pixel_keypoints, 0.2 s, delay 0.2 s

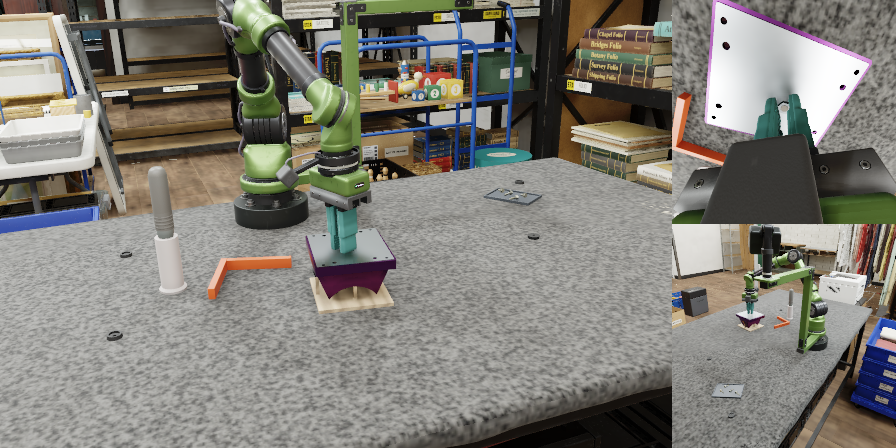R 12 30 1013, 7 93 37, 63 25 -74, 12. Camera 467, -4 -94 -34

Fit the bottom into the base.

R501421501502525495510530504
